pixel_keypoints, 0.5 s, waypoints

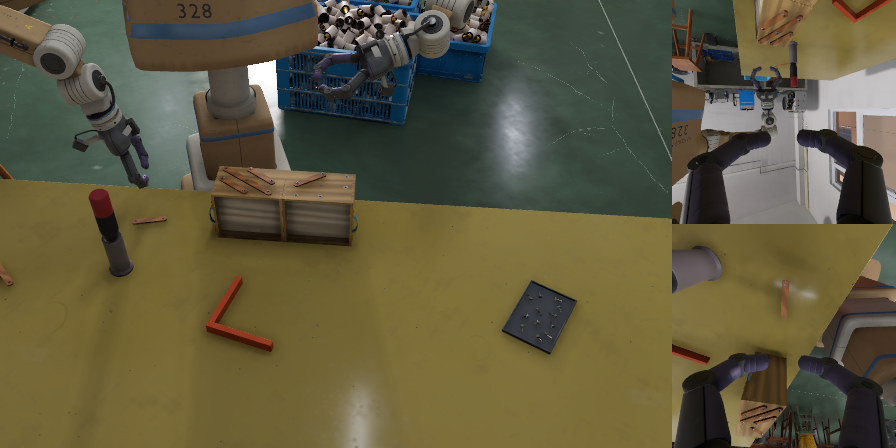R -389 -101 1368, 29 64 71, -18 -69 70, 30, tips 0 -24 130, 0 23 130. L -38 -259 1239, -92 39 3, 27 68 -68, 26, tips 0 22 130, 0 -21 131. Base. Camera 1781, 1 -71 -70

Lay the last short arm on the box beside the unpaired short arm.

R292428558320497555321474554t500500499i500499500 L538254500482301501476283498t500499500i500500500
